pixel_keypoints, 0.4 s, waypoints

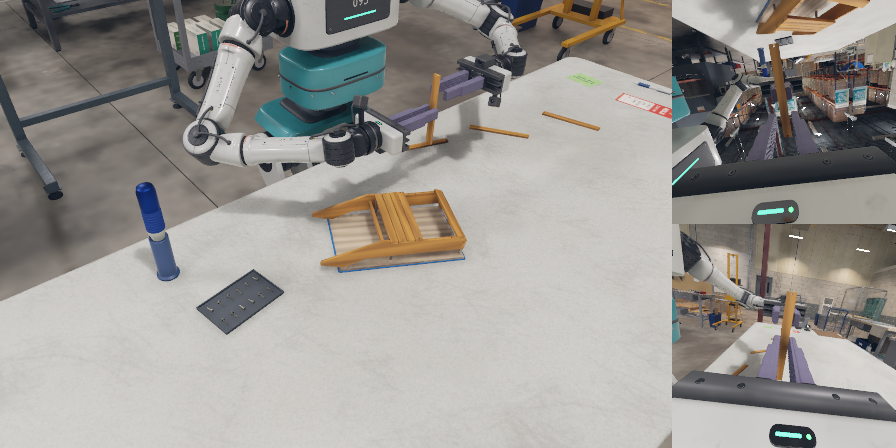R 212 -255 1239, 80 -39 47, 61 50 -62, 16. L 241 -302 1233, -78 39 -48, 62 49 -61, 29. Base. Camera 809, 0 -77 -63

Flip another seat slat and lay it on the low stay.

R547366462578365482588368484 L657262528631309553615300551 B500500500
